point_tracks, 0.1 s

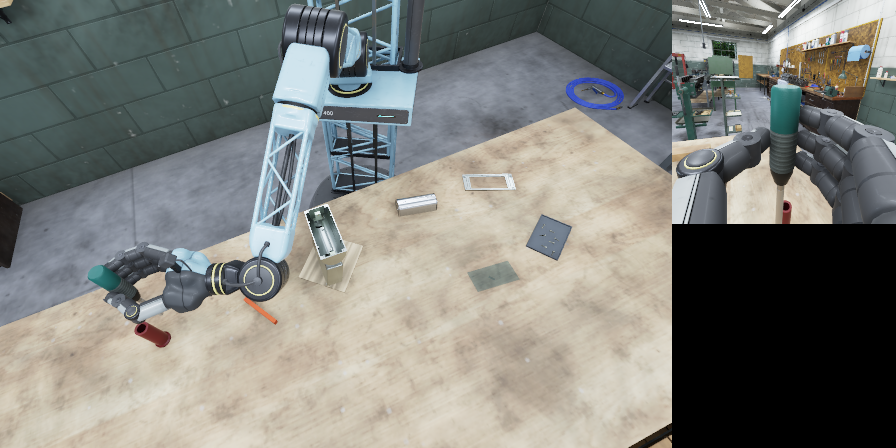R -409 117 628, -100 7 5, -3 -82 56, 25, tips 0 -25 176, 30 23 177, 0 23 178, -30 23 178. Base. Camera 970, -10 -56 -82
0: (182.5, 280.2, 0.622)
1: (117.4, 295.3, 0.615)
2: (125.3, 273.5, 0.640)
3: (0.000, -0.025, 0.176)
4: (0.030, 0.023, 0.177)
5: (0.000, 0.023, 0.178)
6: (-0.030, 0.023, 0.178)
base: (0.000, 0.000, 0.000)

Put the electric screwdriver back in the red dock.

0: (166.4, 286.4, 0.646)
1: (104.6, 298.5, 0.641)
2: (109.9, 284.1, 0.658)
3: (0.000, -0.002, 0.167)
4: (0.030, 0.010, 0.173)
5: (0.000, 0.009, 0.173)
6: (-0.030, 0.010, 0.174)
